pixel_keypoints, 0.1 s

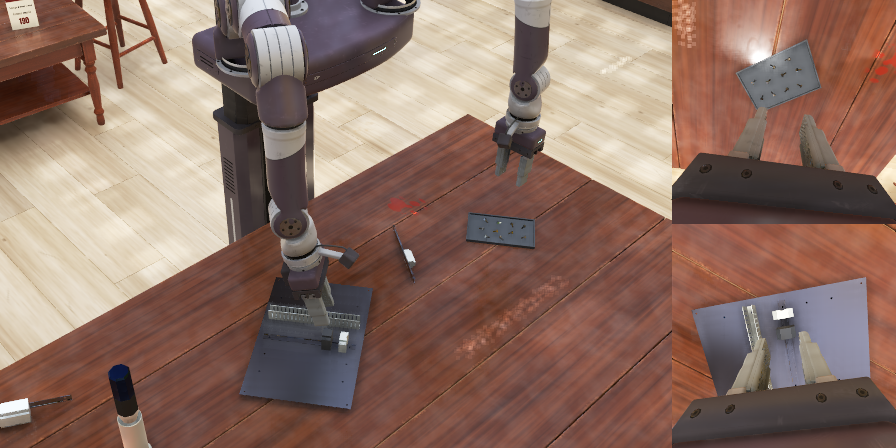R -24 157 1565, 25 77 59, -15 63 -76, 38. L 375 -107 1823, -3 77 63, -73 -45 52, 43. Base. Camera 1218, 1 -77 -64

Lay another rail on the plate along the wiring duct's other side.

R469554500 L667373495643432497667456493 B500500500
